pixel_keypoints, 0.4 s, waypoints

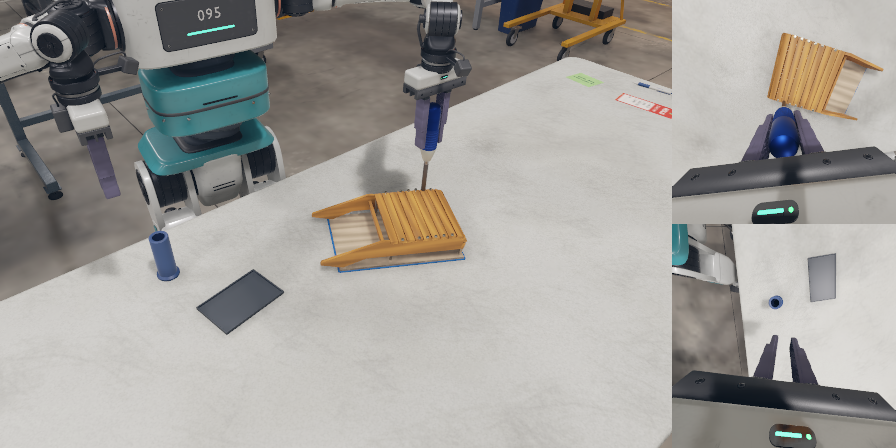R -391 -66 934, 0 78 63, 51 54 -67, 22. L 203 -186 1185, 1 78 63, -84 34 -41, 37. Base. Camera 809, 0 -77 -63

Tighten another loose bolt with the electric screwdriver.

R254349500 L597298503583378505599370501 B500500500
